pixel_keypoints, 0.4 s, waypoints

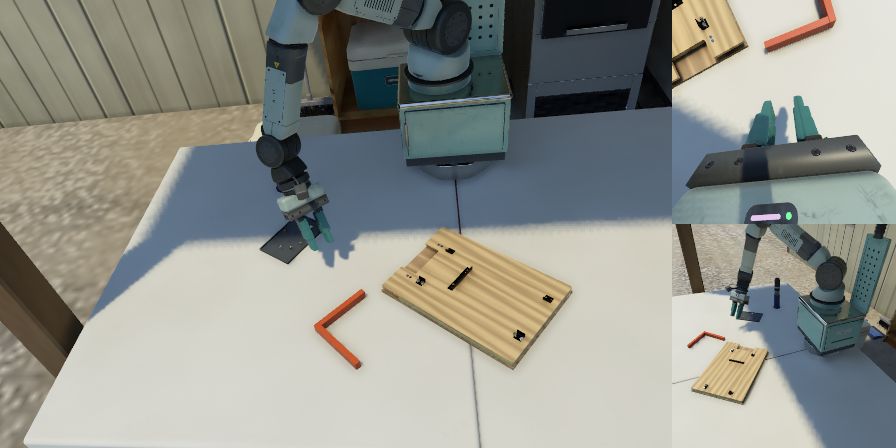R -34 37 1177, 39 89 25, -85 45 -28, 28. Camera 1654, -16 -73 -67

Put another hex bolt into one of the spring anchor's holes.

R441443511463510529442516542
